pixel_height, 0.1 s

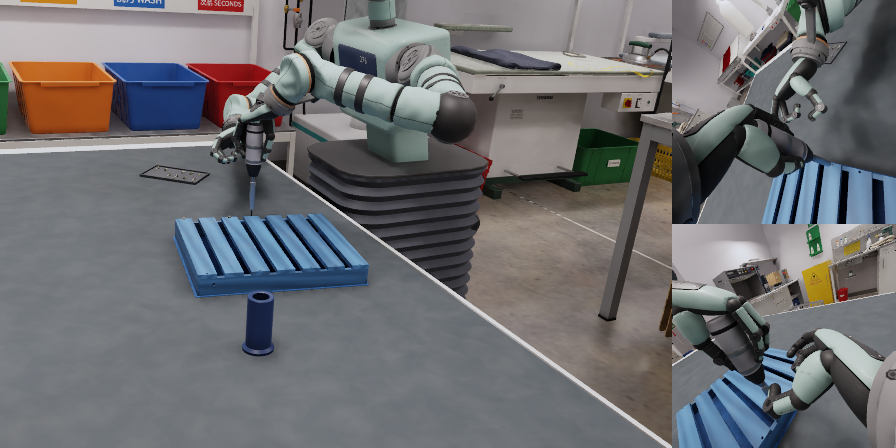R -158 421 1464, 56 41 -73, -79 0 -61, 28, tips 13 11 90, 13 68 91, 5 37 63. L -131 393 1433, -2 100 -1, 92 2 -38, 26, tips 13 -18 104, 20 -56 105, 6 -57 105. Base. Camera 567, 3 35 94, 100 -9 0

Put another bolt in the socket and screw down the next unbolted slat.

R241161146500500500499t500500500i500500500m500500500 L253153173500500500485t502474492i498514495m499512495 B500500500
